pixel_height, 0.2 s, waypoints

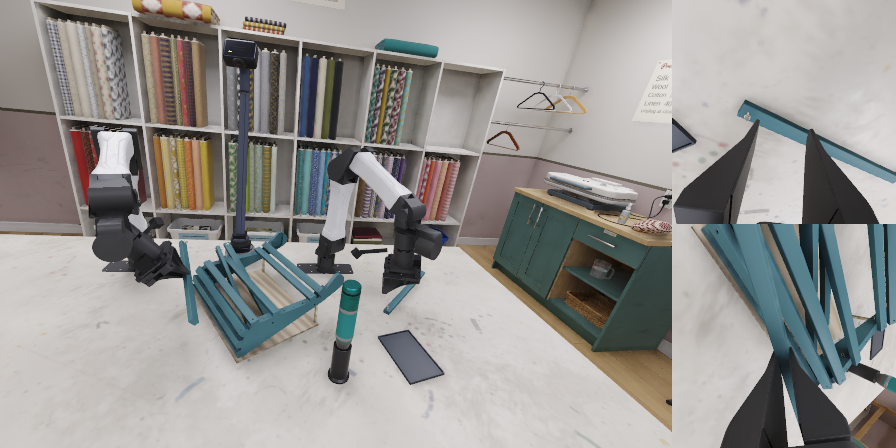R -328 422 638, 59 78 22, 72 -63 30, 10. L 199 489 765, 12 99 8, 22 -11 97, 44. Camera 556, 4 37 93, 99 -11 0

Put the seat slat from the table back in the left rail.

R183272133500500500490 L385285067499484499500
